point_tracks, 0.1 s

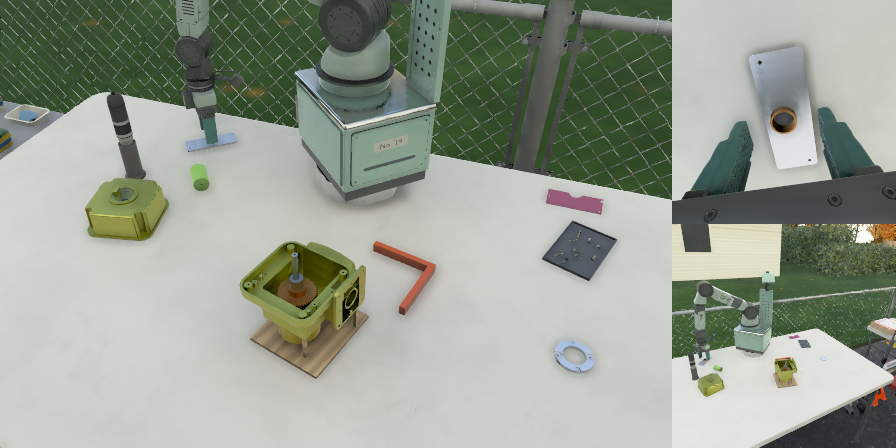R -320 -234 1482, 1 76 64, 35 60 -72, 62. Camera 810, 0 -76 -65
0: (200.5, 86.7, 1.404)
1: (204.7, 122.5, 1.511)
2: (211.1, 138.4, 1.452)

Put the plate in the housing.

0: (201.9, 92.1, 1.410)
1: (206.0, 127.4, 1.517)
2: (212.4, 143.4, 1.458)
